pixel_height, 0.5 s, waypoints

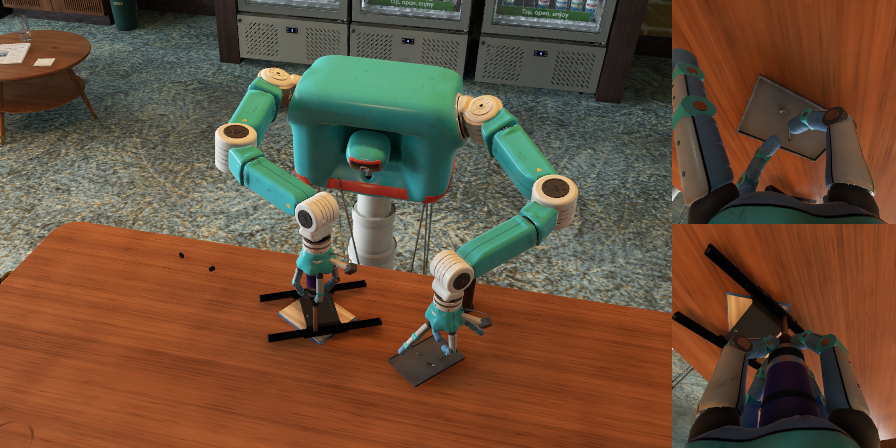R -35 1013 1153, -1 100 -1, -98 -2 -20, 22, tips 0 -15 122, 18 0 122, 0 20 122, -18 0 122. L 244 1110 1088, 0 100 0, 31 0 -95, 15, tips 0 15 112, 96 0 109, 0 -14 111, -96 0 109. Base. Camera 1156, 0 58 81, 100 -1 0

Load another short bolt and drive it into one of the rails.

R316293138500500500485t501519489i463508466m500459462r535509473 L440345045500500500501t500500500i501500500m500500500r500500500 B500500500
